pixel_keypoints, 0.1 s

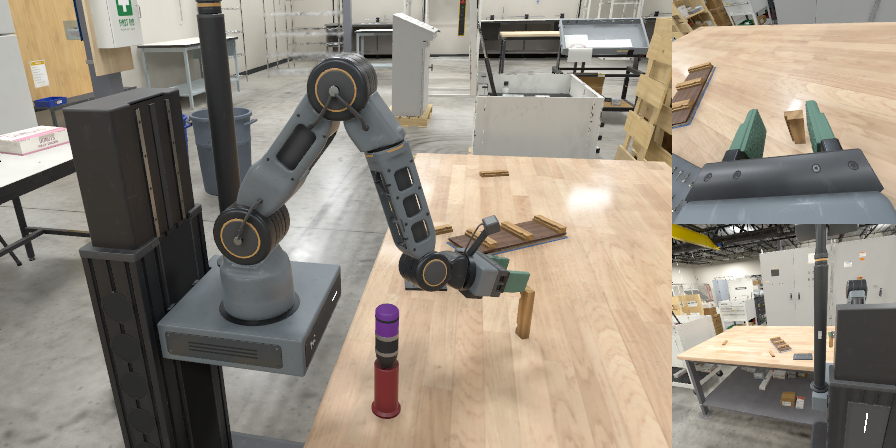R 327 94 1001, 92 9 38, 32 36 -88, 51. Base. Camera 616, -3 -92 -38

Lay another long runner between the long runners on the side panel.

R616594512659587508681614507 B500500500
